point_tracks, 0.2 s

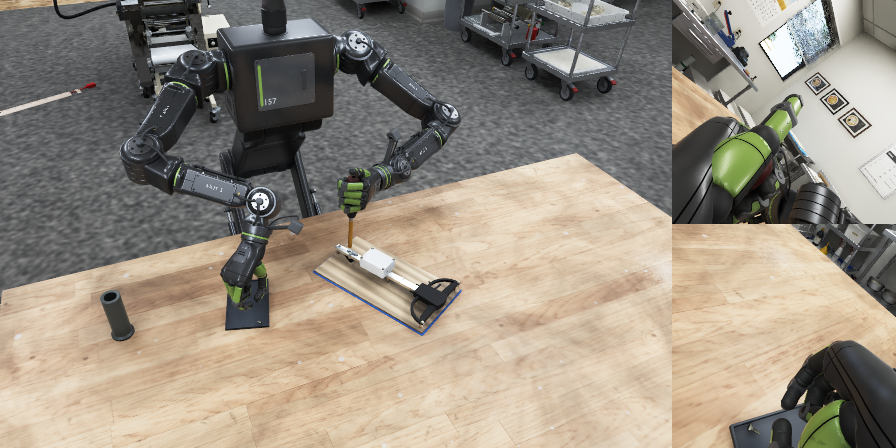R -178 176 1153, 13 88 47, -58 45 -68, 1, tips 18 35 107, 18 59 108, 6 43 74, -10 40 66, -21 39 60. L -19 -89 1177, -97 1 -24, -21 -51 83, 0, tips 68 -94 79, 22 -40 77, 5 -33 69, -11 -32 67, -29 -46 76. Base. Camera 907, 1 -79 -62
0: (241.1, 257.2, 1.097)
1: (256.0, 301.4, 1.161)
2: (249.2, 306.8, 1.146)
3: (0.018, 0.035, 0.107)
4: (0.018, 0.059, 0.108)
5: (0.006, 0.043, 0.074)
6: (-0.010, 0.040, 0.066)
7: (-0.021, 0.039, 0.060)
10: (378.0, 183.4, 1.206)
11: (325.5, 180.9, 1.186)
12: (327.3, 185.0, 1.169)
13: (0.068, -0.094, 0.079)
14: (0.022, -0.040, 0.077)
15: (0.005, -0.033, 0.069)
16: (-0.011, -0.032, 0.067)
17: (-0.029, -0.046, 0.076)
base: (0.000, 0.000, 0.000)

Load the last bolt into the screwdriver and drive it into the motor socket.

0: (241.5, 258.0, 1.099)
1: (256.3, 302.2, 1.162)
2: (249.2, 307.5, 1.148)
3: (0.018, 0.036, 0.107)
4: (0.018, 0.058, 0.108)
6: (-0.010, 0.039, 0.065)
10: (378.0, 183.1, 1.206)
11: (325.5, 180.8, 1.185)
12: (327.3, 184.9, 1.169)
13: (0.065, -0.096, 0.080)
14: (0.022, -0.040, 0.074)
15: (0.005, -0.035, 0.065)
16: (-0.011, -0.034, 0.064)
17: (-0.029, -0.046, 0.074)
